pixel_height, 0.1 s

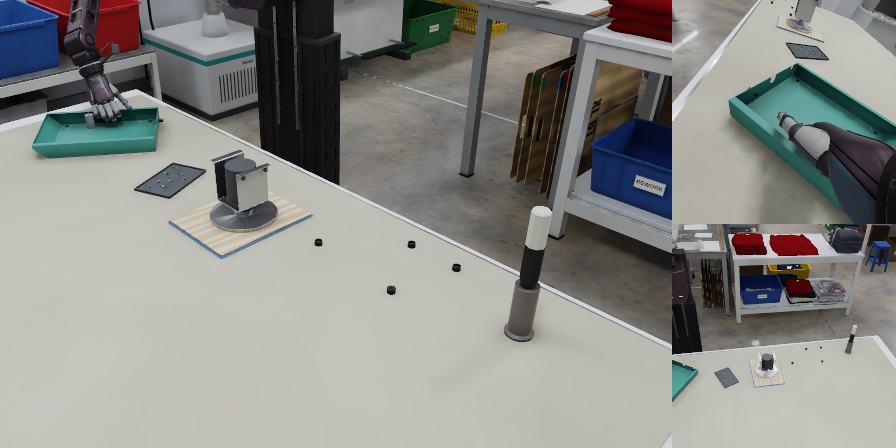R -599 679 1725, 18 92 36, 33 29 -90, 0, tips 54 80 67, 19 63 85, 4 66 90, -11 61 85, -26 54 74. Base. Camera 705, 0 51 86, 100 -1 0

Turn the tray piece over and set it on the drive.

R116109035501504502500t498501499i500496498m500495498r500496498l501497498 B500500500
